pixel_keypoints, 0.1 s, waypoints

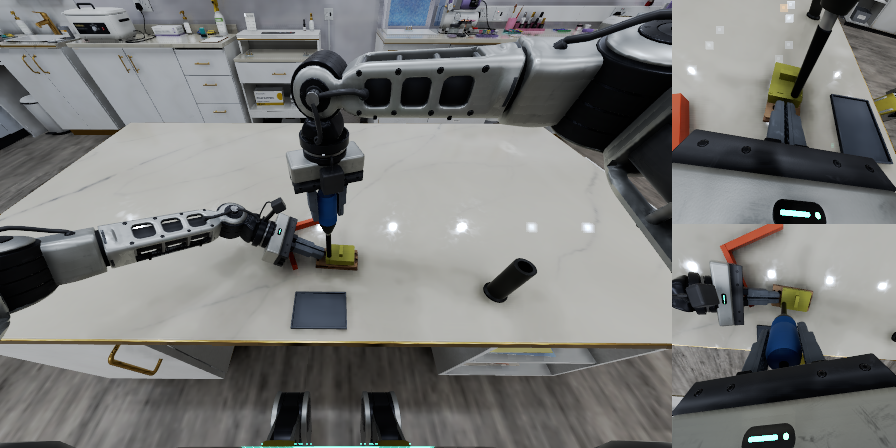R -16 -25 422, 0 67 75, 95 -23 20, 37. L -43 69 546, 87 37 32, -7 75 -66, 2. Base. Head 0 48. Camera 1241, 0 -67 -74

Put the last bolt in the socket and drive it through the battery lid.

R488386492478478495503470490 L435518508481553505482537514 B501500500 E500500
